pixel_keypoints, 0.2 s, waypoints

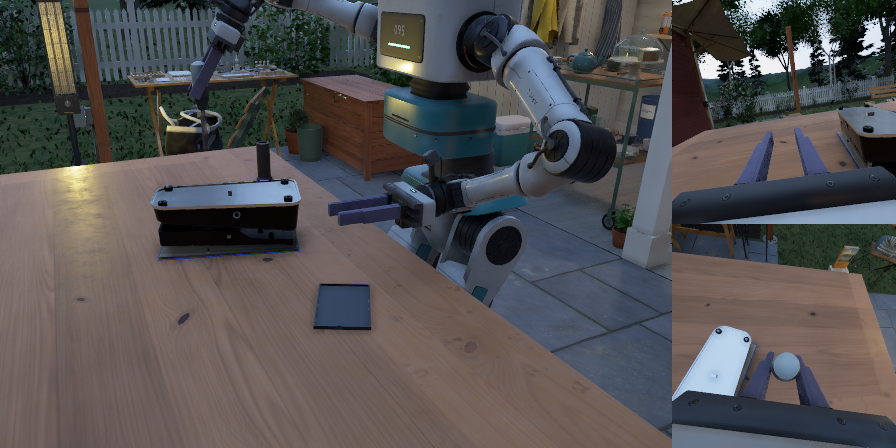R -322 -306 1298, -50 83 26, -28 -43 86, 37. L 7 -19 1040, -93 14 -33, -36 -36 86, 40. Base. Camera 1282, 0 -92 -38

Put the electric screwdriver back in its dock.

R395226532373295549373293525 L561470500 B500500500
